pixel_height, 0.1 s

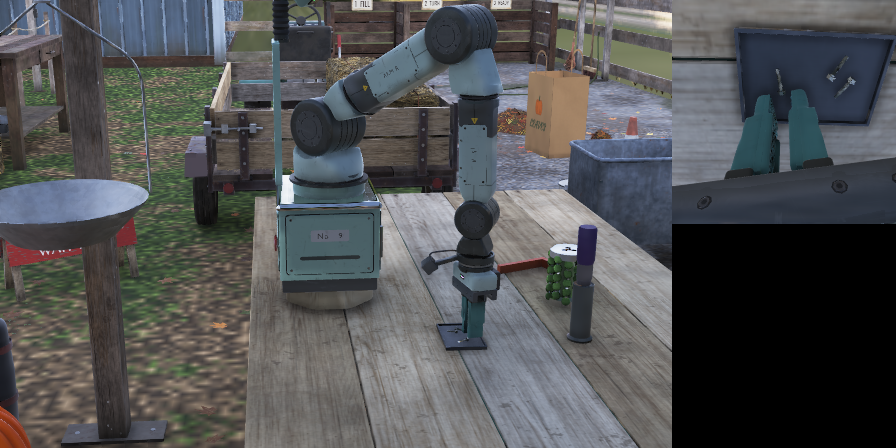R 255 666 1547, 0 100 0, -27 0 96, 14. Camera 694, 0 28 96, 100 0 0

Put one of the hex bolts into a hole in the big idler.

R471330023
